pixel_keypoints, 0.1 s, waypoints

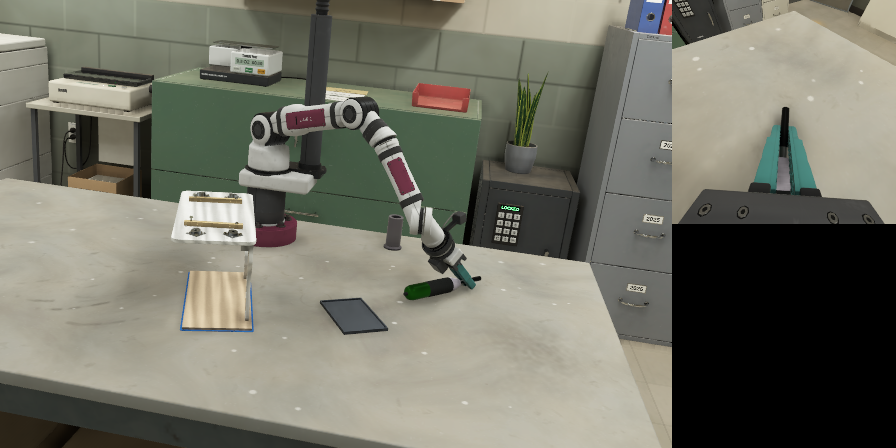R 310 137 1733, 52 59 62, 56 31 -77, 11. Camera 669, 9 -94 -32

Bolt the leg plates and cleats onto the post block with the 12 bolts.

R609538499627579497633584501
